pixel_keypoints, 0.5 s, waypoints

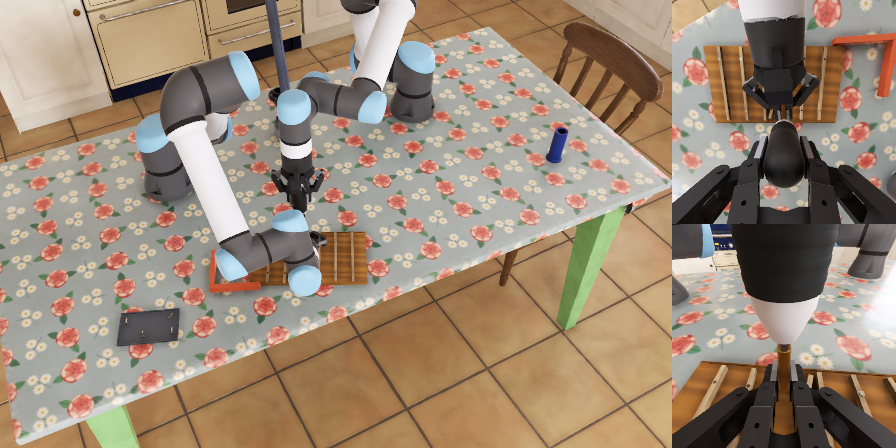R -92 24 1799, -7 -38 92, 100 -7 5, 10. L -94 -73 1704, 1 71 70, -100 1 0, 35. Camera 2151, -1 -68 -73

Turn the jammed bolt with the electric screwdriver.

R466541500462512500470512500 L460402501454456500471456500
